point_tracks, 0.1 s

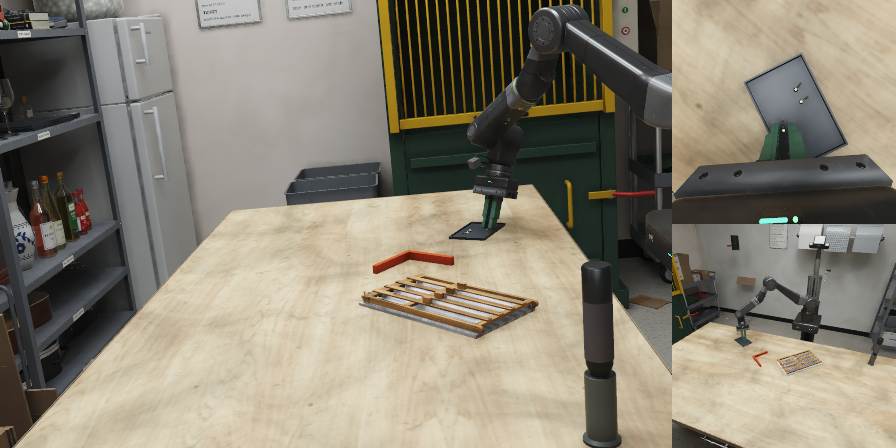R 394 0 2092, -17 98 2, -60 -12 79, 11. Base. Camera 1312, -11 -97 -24
0: (496.6, 177.1, 2.089)
1: (492.8, 223.9, 2.080)
2: (483.8, 222.4, 2.104)
base: (0.000, 0.000, 0.000)

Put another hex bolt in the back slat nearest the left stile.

0: (496.8, 177.9, 2.090)
1: (492.6, 224.6, 2.081)
2: (484.4, 223.2, 2.103)
